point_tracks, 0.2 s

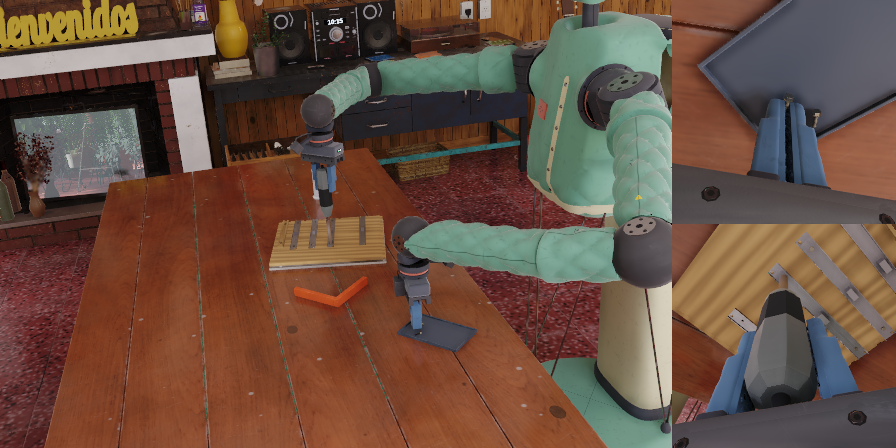R -28 -102 2051, 9 91 40, -82 -16 54, 34. L 178 217 1693, 8 91 40, 10 39 -92, 2. Camera 1659, -8 -92 -39
0: (320.1, 142.4, 2.004)
1: (332.7, 186.3, 2.036)
2: (316.3, 183.8, 2.066)
10: (413.1, 272.9, 1.646)
11: (416.3, 323.4, 1.683)
12: (414.4, 318.4, 1.703)

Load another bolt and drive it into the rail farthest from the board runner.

0: (320.0, 135.3, 1.996)
1: (327.1, 178.8, 2.038)
2: (321.0, 177.8, 2.049)
10: (412.7, 264.3, 1.639)
11: (416.1, 314.5, 1.680)
12: (414.0, 309.9, 1.698)
